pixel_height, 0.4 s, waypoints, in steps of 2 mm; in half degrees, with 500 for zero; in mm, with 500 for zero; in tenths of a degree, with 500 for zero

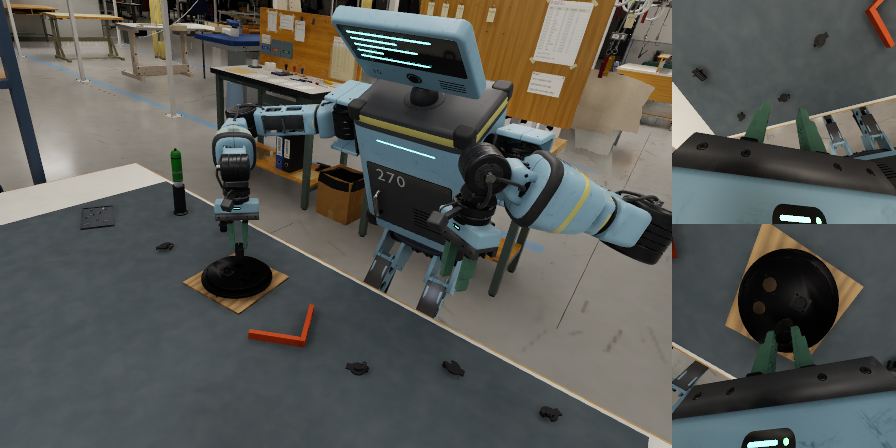R -205 601 976, 7 99 -15, -98 4 -17, 21. L 255 419 626, 0 100 0, -37 0 93, 36. Base. Camera 1466, 4 47 88, 100 -10 0

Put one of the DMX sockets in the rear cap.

R237249421502500502479 L453276523500500500500 B500500500
